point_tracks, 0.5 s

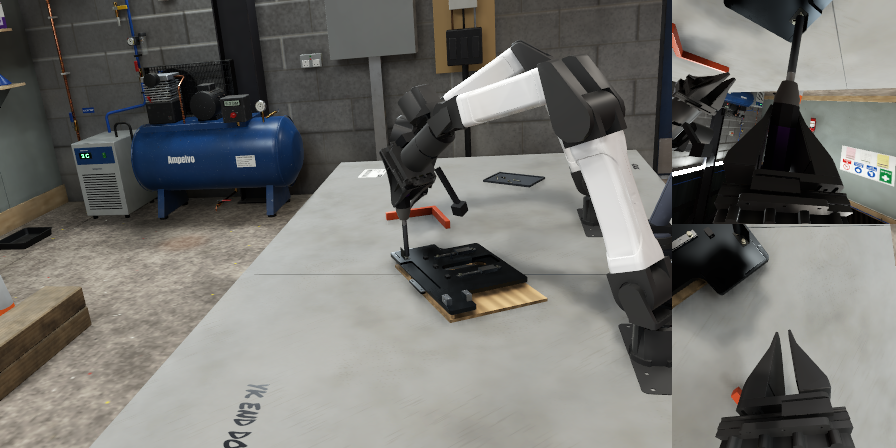R 162 -41 1496, -34 94 -10, -93 -32 16, 13. L 134 -48 1323, -41 44 80, -79 26 -55, 30. Camera 540, -10 -94 -32
0: (422.2, 156.8, 1.508)
1: (412.0, 207.3, 1.493)
2: (398.5, 202.8, 1.498)
10: (431.7, 169.7, 1.227)
11: (391.5, 202.6, 1.309)
12: (409.5, 196.8, 1.337)

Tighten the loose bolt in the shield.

0: (425.0, 147.7, 1.592)
1: (414.0, 196.0, 1.600)
2: (401.3, 191.3, 1.601)
10: (431.8, 171.4, 1.228)
11: (393.6, 203.5, 1.313)
12: (407.8, 198.9, 1.335)
